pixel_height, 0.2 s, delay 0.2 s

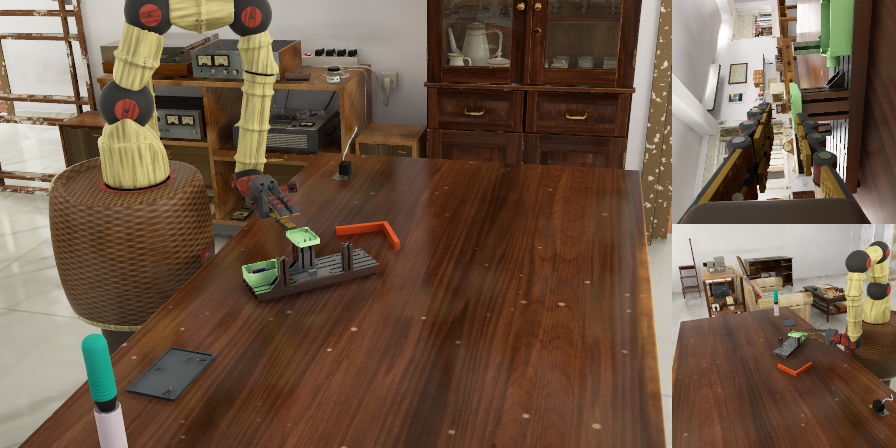R -138 698 1687, 42 1 -91, 3 100 3, 24. Base. Camera 809, -2 39 92, 100 4 0

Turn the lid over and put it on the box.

R289226095496500504500 B500500500
